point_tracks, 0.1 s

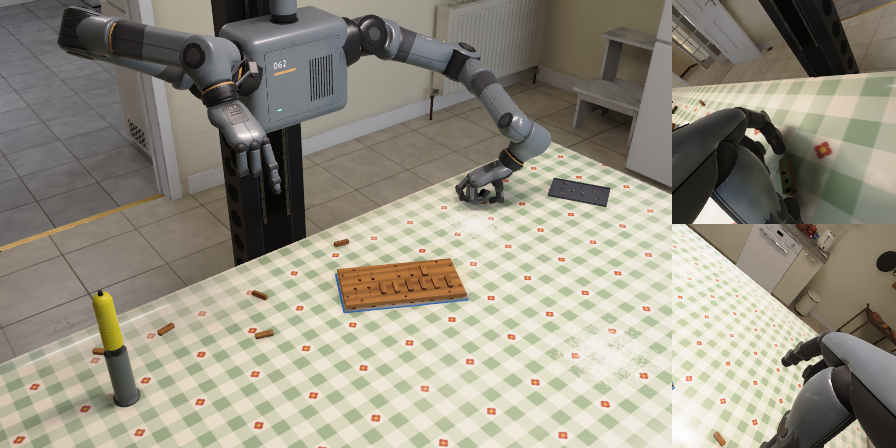R -148 -86 1242, 2 84 55, 58 43 -69, 71, tips 17 -13 122, 29 105 124, 6 44 75, -13 40 67. L 372 -52 1806, 1 84 54, 100 -2 1, 29, tips 18 -15 108, 27 -78 109, 6 -44 74, -13 -40 66. Base. Camera 950, -2 -84 -55
0: (246.2, 112.4, 1.176)
1: (239.7, 165.0, 1.273)
2: (265.3, 184.6, 1.211)
3: (0.017, -0.013, 0.122)
4: (0.029, 0.105, 0.124)
5: (0.006, 0.044, 0.075)
6: (-0.013, 0.040, 0.067)
10: (483.3, 161.8, 1.741)
11: (488.0, 202.7, 1.806)
12: (469.0, 203.1, 1.806)
13: (0.018, -0.015, 0.108)
14: (0.027, -0.078, 0.109)
15: (0.006, -0.044, 0.074)
16: (-0.013, -0.040, 0.066)
base: (0.000, 0.000, 0.000)

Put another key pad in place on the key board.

0: (246.2, 112.3, 1.176)
1: (239.7, 164.9, 1.273)
2: (265.3, 184.6, 1.211)
4: (0.029, 0.105, 0.123)
5: (0.006, 0.043, 0.075)
10: (483.3, 161.7, 1.742)
11: (487.5, 202.6, 1.807)
12: (469.3, 202.9, 1.807)
13: (0.017, -0.018, 0.108)
14: (0.027, -0.076, 0.109)
16: (-0.013, -0.040, 0.065)
